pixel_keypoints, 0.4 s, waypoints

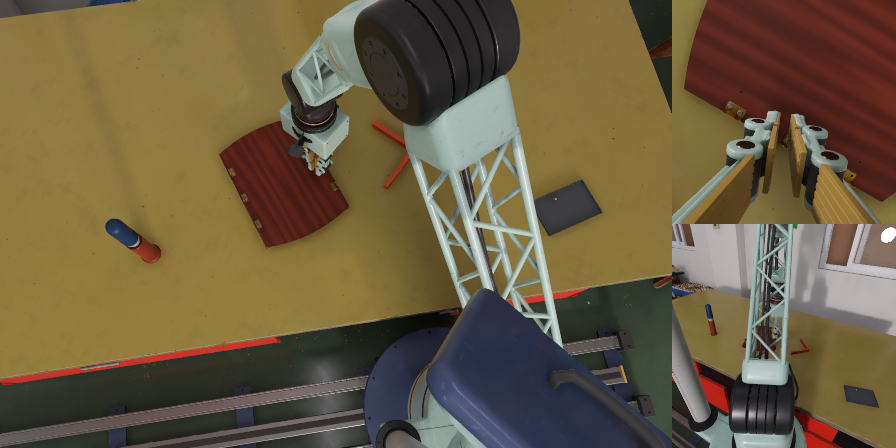R -44 -144 1273, -1 31 95, -78 -60 19, 11. Base. Camera 1235, -1 -30 -95

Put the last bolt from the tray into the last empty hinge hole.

R567369498552422487543408487 B500500500
